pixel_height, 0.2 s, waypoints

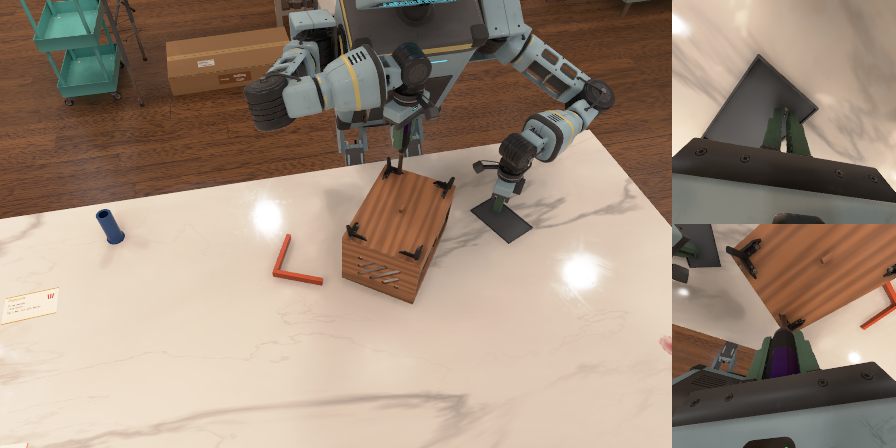R 156 802 947, 1 100 0, -69 1 -72, 29. L 457 1067 971, 0 100 0, 46 0 89, 8. Base. Camera 1082, -1 76 65, 100 1 0

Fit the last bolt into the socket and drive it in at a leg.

R402140277500500500471 L497205012500500500497 B500500500
